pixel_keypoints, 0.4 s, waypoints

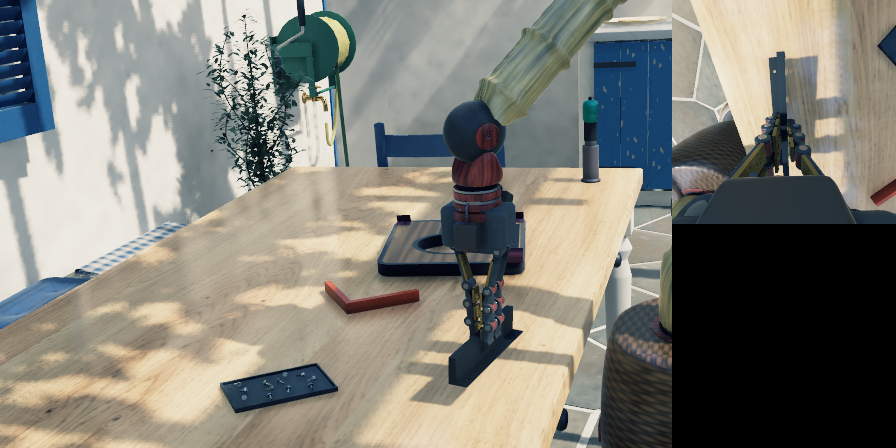R 205 145 1384, 8 96 26, -86 -7 51, 8. Base. Camera 591, -8 -96 -26

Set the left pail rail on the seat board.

R626474551634595549625590550
